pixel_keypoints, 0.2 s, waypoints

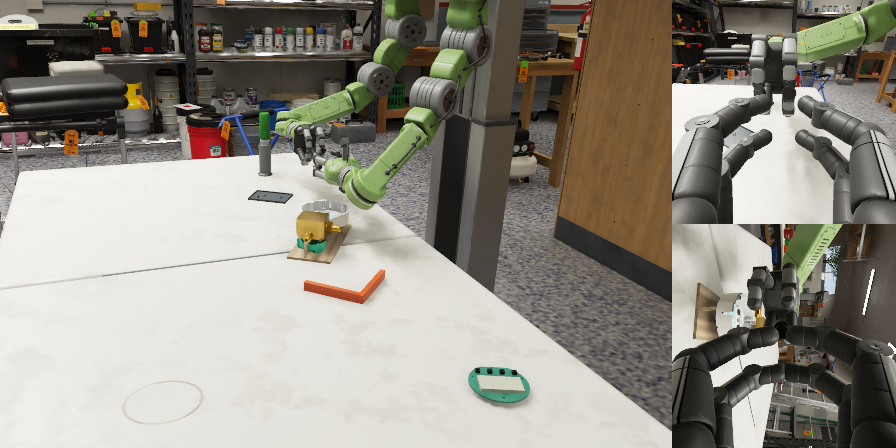R -52 -199 1668, 36 42 -83, 4 -90 -43, 5, tips 18 -11 131, 18 10 131, -18 6 130, -18 -6 130. L -24 -169 1636, -37 -36 86, 93 -11 35, 22, tips 18 19 147, 18 -19 147, -18 -19 147, -18 19 147. Base. Camera 1355, 3 -93 -37

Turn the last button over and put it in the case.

R468373492482394488482385491t500507496i500489494m500492496r500508495 L507423500498403501482405499t500500500i500500500m500500500r500500500 B500500500
